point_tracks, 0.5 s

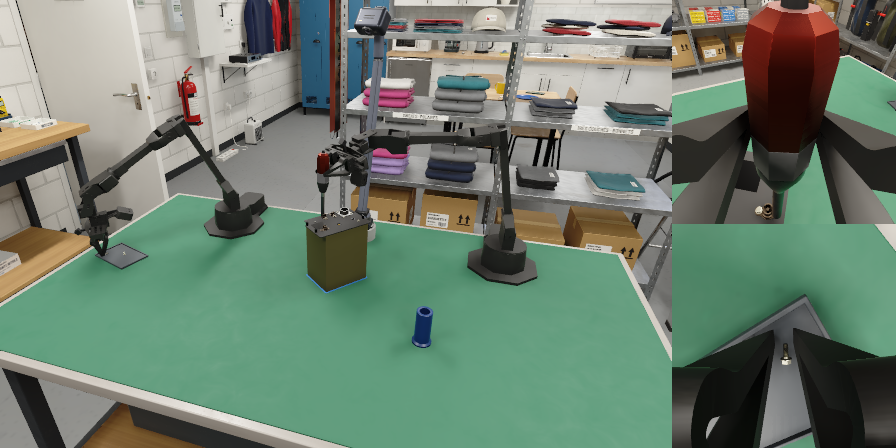R -756 91 1432, 0 88 47, -46 -42 79, 11. L -36 -141 1217, -72 54 -43, -66 -36 66, 33. Camera 1507, 0 -89 -45
0: (92.8, 218.2, 1.376)
1: (102.5, 253.3, 1.419)
2: (102.1, 248.8, 1.444)
10: (352.7, 151.3, 1.268)
11: (316.0, 169.1, 1.234)
12: (328.2, 174.5, 1.200)

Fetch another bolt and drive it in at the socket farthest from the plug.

0: (92.7, 218.1, 1.374)
1: (102.8, 252.4, 1.423)
2: (102.5, 249.5, 1.439)
10: (352.7, 151.3, 1.268)
11: (317.1, 169.6, 1.231)
12: (326.9, 173.9, 1.203)
